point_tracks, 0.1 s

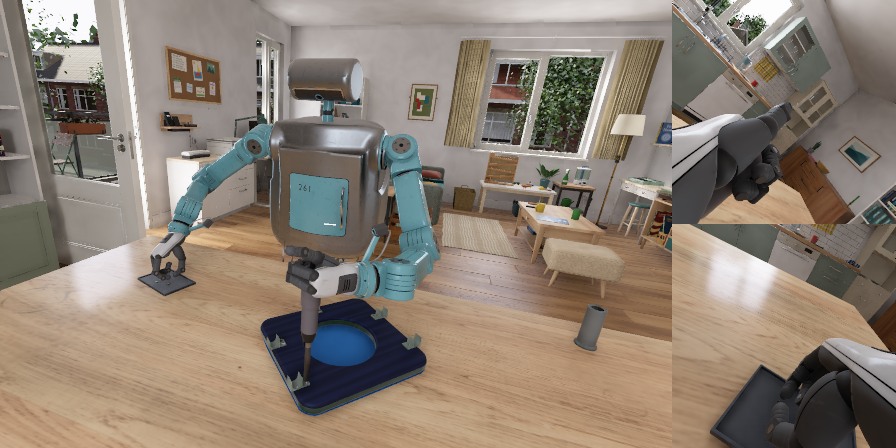R -480 162 964, 14 98 13, -55 19 -81, 0, tips 18 36 106, 18 59 108, 6 43 74. L -98 67 559, -94 -23 25, 31 -23 92, 0, tips 65 -95 80, 22 -33 65, 5 -30 61. Base. Camera 497, 7 -95 -30
0: (162.6, 238.4, 0.948)
1: (174.4, 277.3, 0.972)
2: (167.8, 279.5, 0.956)
3: (0.018, 0.036, 0.106)
4: (0.018, 0.059, 0.108)
5: (0.006, 0.043, 0.074)
10: (344.4, 281.6, 0.528)
11: (280.2, 260.3, 0.568)
12: (274.7, 264.3, 0.550)
13: (0.065, -0.095, 0.080)
14: (0.022, -0.033, 0.065)
15: (0.005, -0.030, 0.061)
base: (0.000, 0.000, 0.000)

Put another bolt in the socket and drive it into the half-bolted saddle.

0: (162.6, 238.4, 0.948)
1: (174.4, 277.2, 0.972)
2: (167.9, 279.4, 0.956)
3: (0.018, 0.035, 0.106)
10: (344.4, 282.7, 0.530)
11: (280.4, 261.7, 0.570)
12: (274.9, 265.7, 0.551)
13: (0.063, -0.096, 0.080)
14: (0.022, -0.036, 0.061)
15: (0.005, -0.034, 0.058)
